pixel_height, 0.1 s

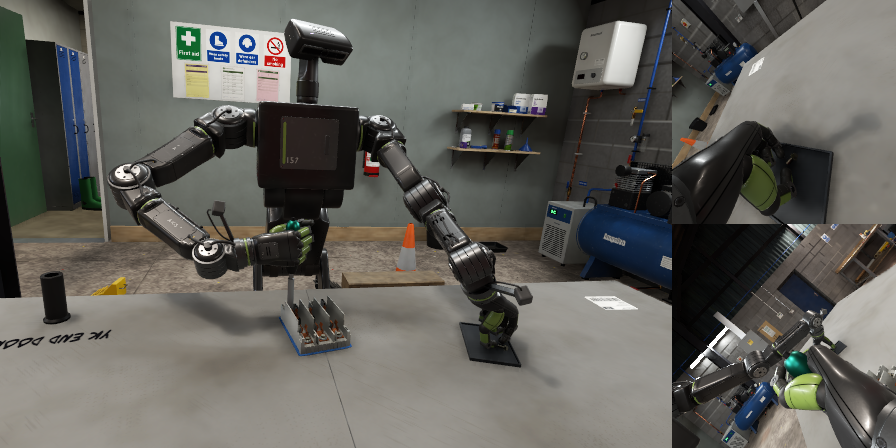R -44 242 867, 57 -9 81, 80 -14 -58, 0, tips 35 64 103, 20 38 67, 5 37 68, -9 33 63, -22 31 60. L 361 439 747, 0 100 0, -84 0 -55, 6, tips 18 -32 107, 18 -62 108, 6 -43 74, -10 -40 64, -21 -39 58. Base. Camera 441, 2 25 97, 100 -6 0

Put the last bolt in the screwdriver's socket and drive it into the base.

R309228199499500500500t499501500i501509490m499509490r499511490l501509488 L495343007t500500500i500500500m500500500r500500502l500500501 B500500500
